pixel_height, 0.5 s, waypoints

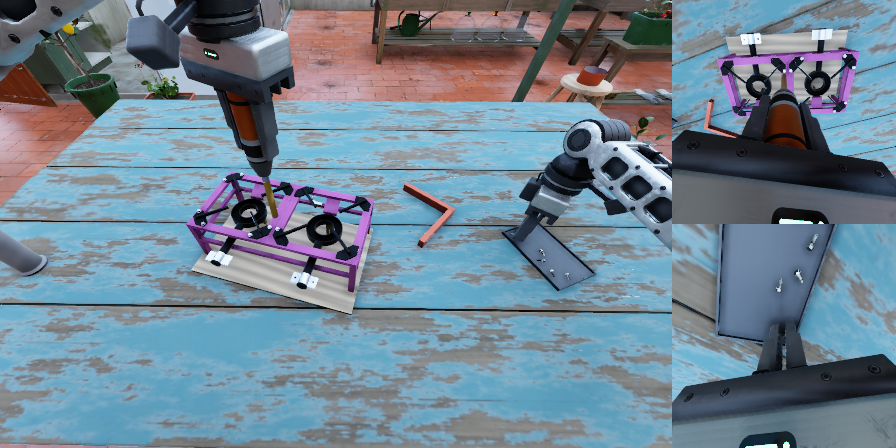R 390 450 353, -9 99 -12, -64 -15 -75, 6. L -100 196 298, 0 100 0, -85 0 53, 34. Base. Head 0 50. Camera 470, 0 77 64, 100 0 0

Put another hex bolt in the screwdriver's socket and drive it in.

R533233025500500500501 L255141275500500500490 B500500500
